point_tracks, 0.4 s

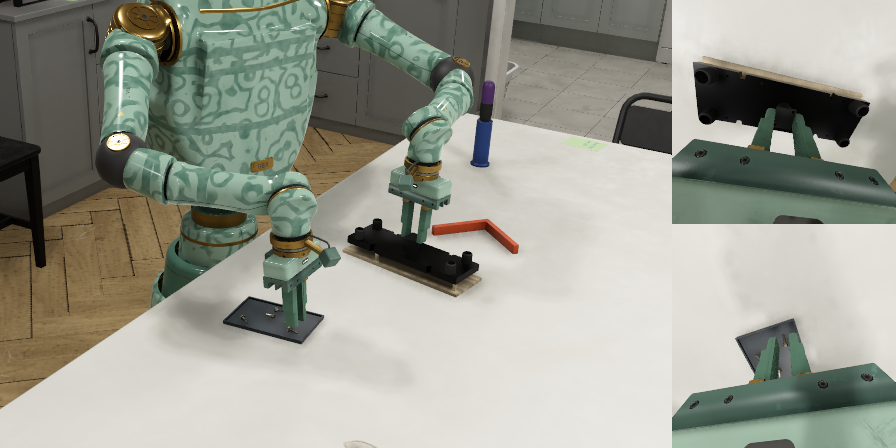R -67 154 1592, 3 92 39, -48 35 -80, 16. L 150 18 1830, -8 91 41, -78 -32 55, 25. Base. Camera 851, 5 -91 -42
0: (291.1, 249.8, 1.546)
1: (300.1, 310.7, 1.607)
2: (289.2, 319.8, 1.578)
10: (420.5, 174.4, 1.781)
11: (403.5, 228.5, 1.843)
12: (422.9, 236.2, 1.818)
base: (0.000, 0.000, 0.000)

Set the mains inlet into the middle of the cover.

0: (291.2, 249.7, 1.546)
1: (300.1, 310.5, 1.607)
2: (289.2, 319.7, 1.578)
10: (417.5, 175.4, 1.781)
11: (407.9, 231.7, 1.837)
12: (416.5, 234.9, 1.826)
